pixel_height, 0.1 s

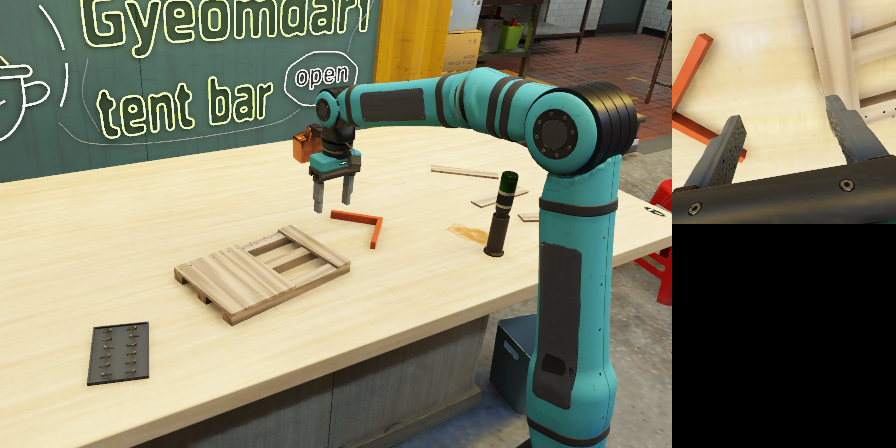R 34 615 1250, -1 100 0, -78 0 -63, 70. Base. Camera 725, 3 47 88, 100 -7 0

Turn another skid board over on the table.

R350188127499523499499 B500500500
